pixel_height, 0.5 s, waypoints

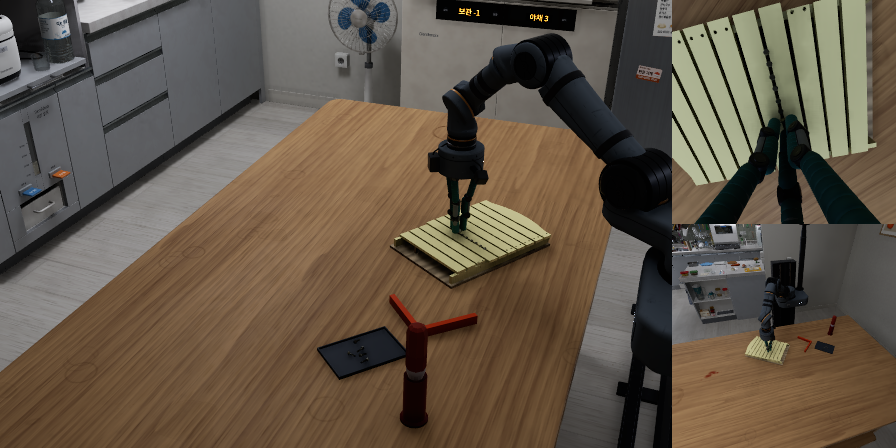R 262 895 1573, 1 100 -2, -44 -1 -90, 10. Base. Camera 945, -1 49 87, 100 2 0

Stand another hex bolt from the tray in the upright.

R456226045501500500499 B500501500
